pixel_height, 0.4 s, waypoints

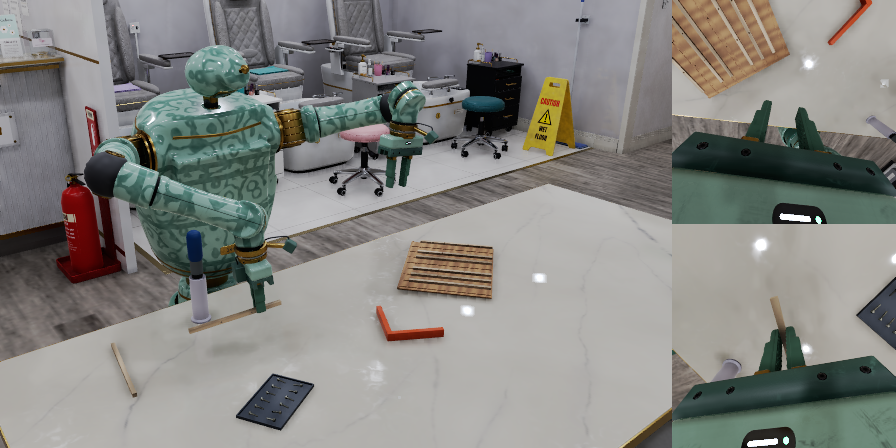R -174 721 1301, 7 100 5, 44 1 -90, 8. L 151 540 1614, -10 99 -8, -78 -13 -61, 35. Base. Camera 816, 0 38 93, 100 0 0

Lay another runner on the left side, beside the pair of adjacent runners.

R275278134505435472492 L375196262480500524504
